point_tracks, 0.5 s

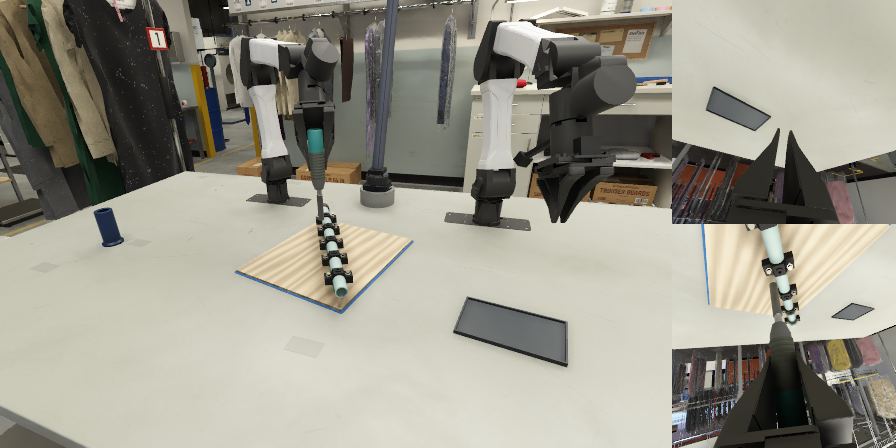R -39 -123 750, 8 92 -39, 100 -7 3, 31. L 376 -13 612, 2 100 -2, 100 -2 -7, 12. Camera 381, -4 -91 -41
0: (313.0, 117.1, 0.796)
1: (304.1, 164.4, 0.749)
2: (328.5, 162.8, 0.750)
10: (555.2, 144.5, 0.614)
11: (567.2, 214.9, 0.610)
12: (547.6, 215.3, 0.613)

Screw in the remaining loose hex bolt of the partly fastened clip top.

0: (312.4, 115.0, 0.797)
1: (305.6, 162.6, 0.752)
2: (325.0, 161.5, 0.753)
10: (555.3, 144.6, 0.614)
11: (567.4, 215.0, 0.610)
12: (547.4, 215.4, 0.613)
